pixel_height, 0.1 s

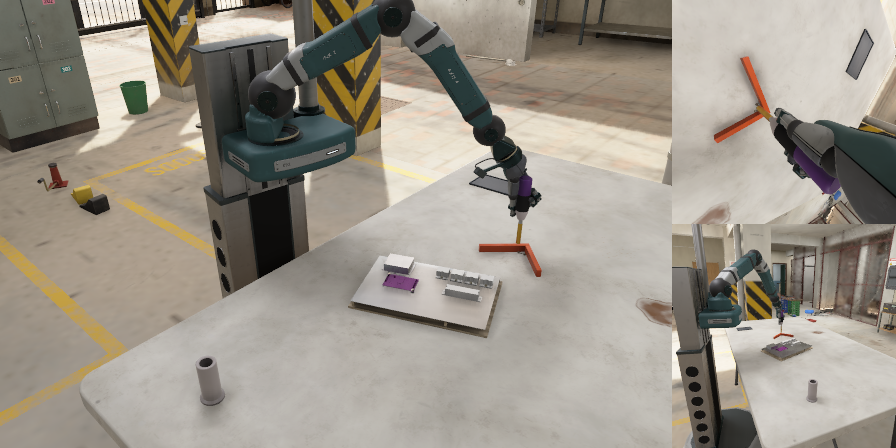R 485 656 1258, 57 52 -63, 26 62 74, 0, tips 71 93 78, 22 52 87, 5 43 73. Base. Camera 815, -2 48 88, 100 4 0

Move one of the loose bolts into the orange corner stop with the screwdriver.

R548203160501499500500t493503501i500498495m500502495 B500500500
